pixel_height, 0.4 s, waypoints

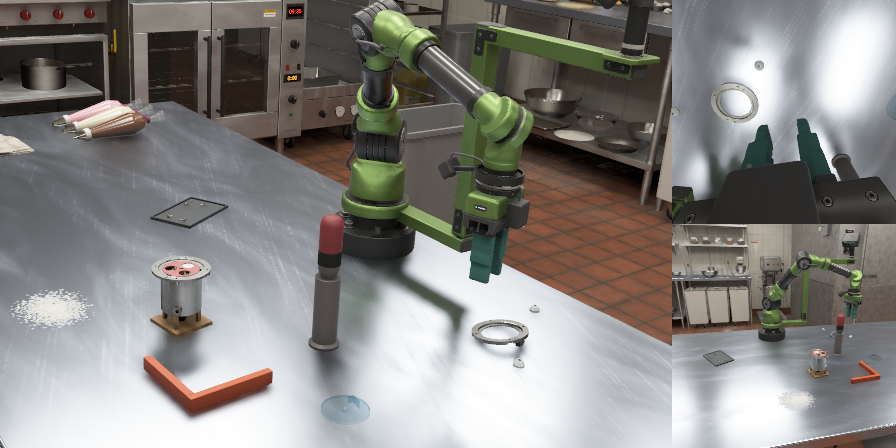R 250 504 1158, 0 100 0, -57 0 -82, 30. Camera 657, 2 36 93, 100 -6 0

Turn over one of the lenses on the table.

R529336052500472499500
